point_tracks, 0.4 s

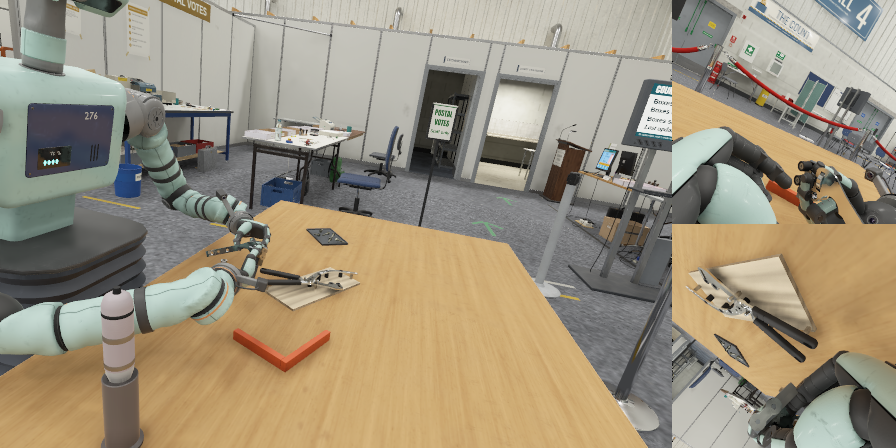R -163 55 801, 29 -72 64, -14 63 77, 0, tips 14 33 104, 14 47 104, 6 38 52. L -191 49 844, -6 49 -87, -100 -5 4, 24, tips 12 -14 104, 13 -64 106, 5 -37 62. Base. Camera 449, 14 -94 -30
0: (231.1, 297.2, 0.725)
1: (257.3, 246.5, 0.794)
2: (257.5, 252.0, 0.809)
3: (0.014, 0.033, 0.104)
4: (0.014, 0.047, 0.104)
5: (0.006, 0.038, 0.052)
10: (261.0, 219.0, 0.948)
11: (238.7, 244.5, 0.845)
12: (258.3, 245.5, 0.843)
13: (0.012, -0.014, 0.104)
14: (0.013, -0.064, 0.106)
15: (0.005, -0.037, 0.062)
base: (0.000, 0.000, 0.000)

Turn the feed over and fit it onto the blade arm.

0: (231.1, 297.1, 0.725)
1: (257.2, 246.4, 0.794)
2: (257.4, 251.9, 0.809)
3: (0.014, 0.038, 0.101)
4: (0.014, 0.043, 0.103)
10: (262.8, 231.2, 0.945)
11: (246.0, 247.3, 0.829)
12: (266.3, 248.7, 0.833)
13: (0.013, -0.014, 0.104)
